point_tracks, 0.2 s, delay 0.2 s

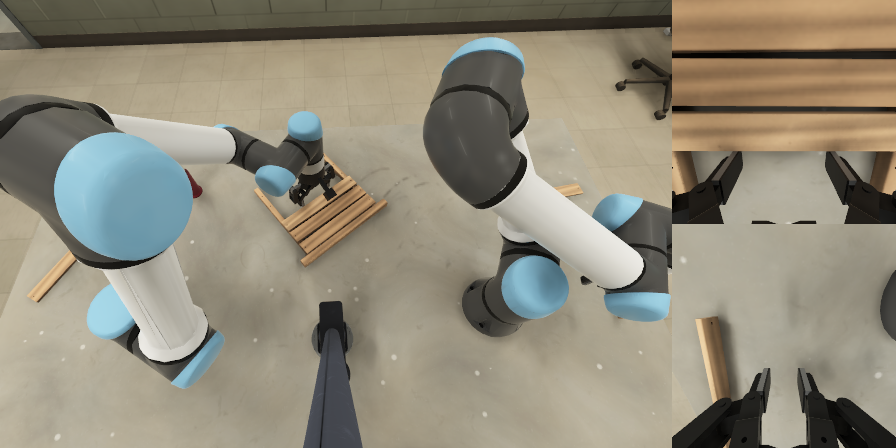R 639 136 775, 0 45 89, -99 -15 8, 30. L -67 -89 951, 0 45 89, -77 57 -28, 85. Camera 844, 0 -45 -89
0: (638.2, 262.1, 0.667)
1: (607.2, 280.3, 0.773)
2: (585.5, 277.0, 0.777)
10: (309.6, 169.1, 0.844)
11: (298.6, 202.9, 0.936)
12: (326.3, 183.9, 0.966)

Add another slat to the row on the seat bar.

0: (660.7, 264.5, 0.662)
1: (626.4, 282.4, 0.768)
2: (604.5, 279.0, 0.772)
10: (308.4, 165.5, 0.836)
11: (297.3, 200.0, 0.928)
12: (325.4, 180.9, 0.958)
